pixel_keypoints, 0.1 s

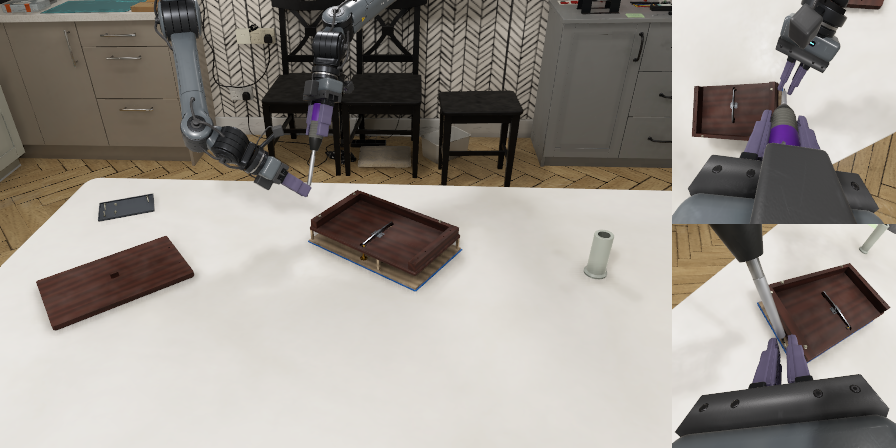R -80 -84 1422, 78 47 42, 40 15 -91, 14. L -46 -227 1425, -14 99 2, -60 -11 79, 35. Base. Camera 812, -5 -84 -54

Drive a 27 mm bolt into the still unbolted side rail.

R425410499463446499468448499 L487287500475360497486359503
